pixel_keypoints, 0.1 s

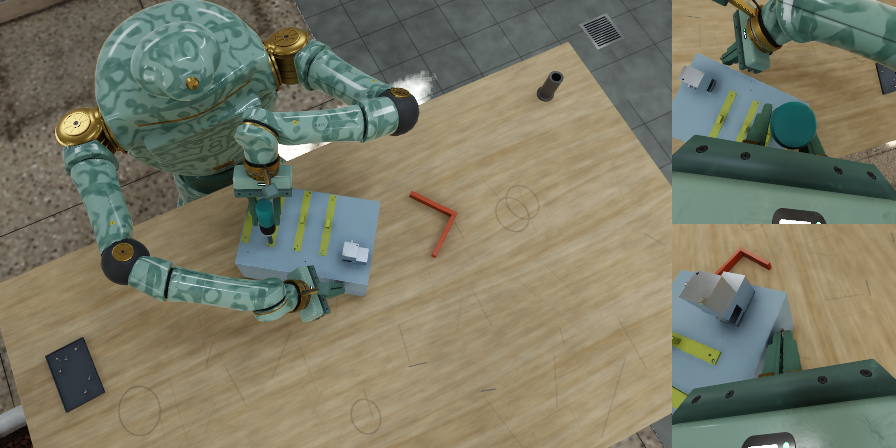R 4 149 1275, 67 -1 75, 34 89 -30, 2. L -144 -11 1155, -3 75 66, -100 2 -6, 34. Base. Camera 1384, 0 -32 -95

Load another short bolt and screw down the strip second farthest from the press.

R464604500500591499503600501 L431425505427494506438493505 B500500500
